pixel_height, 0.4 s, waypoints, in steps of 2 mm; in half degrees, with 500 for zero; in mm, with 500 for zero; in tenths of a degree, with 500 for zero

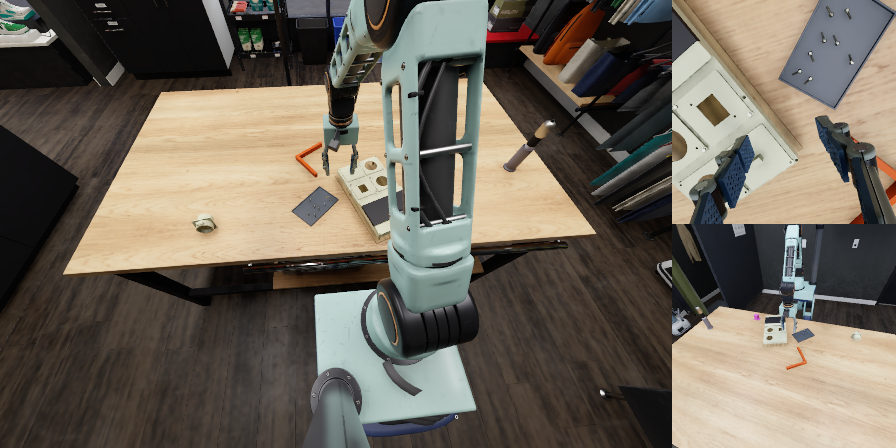R 13 560 540, 0 100 1, -100 0 -6, 70. Base. Camera 1428, 0 87 50, 100 0 0

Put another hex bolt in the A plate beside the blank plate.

R324180426499544500537 B500500500
